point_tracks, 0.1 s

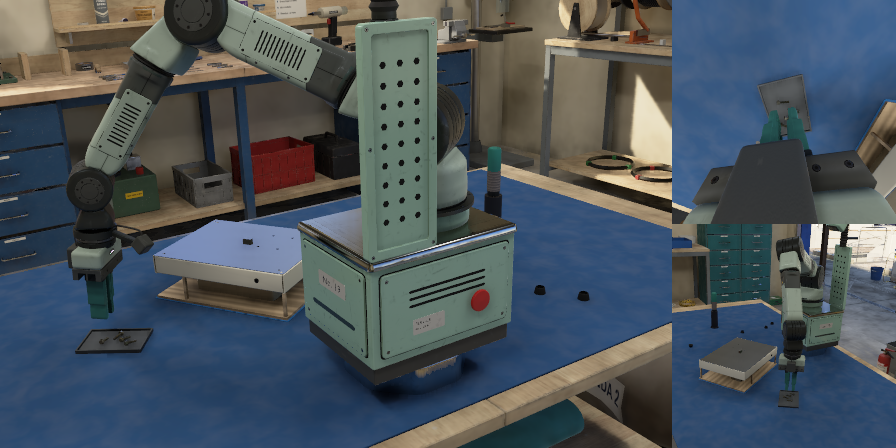R -402 145 1253, -3 94 34, 9 -34 94, 14. Camera 608, -5 -94 -34
0: (95.5, 242.8, 1.212)
1: (97.4, 312.0, 1.238)
2: (105.1, 303.3, 1.269)

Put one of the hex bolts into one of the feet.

0: (95.6, 244.1, 1.212)
1: (95.8, 312.8, 1.240)
2: (106.5, 304.1, 1.270)
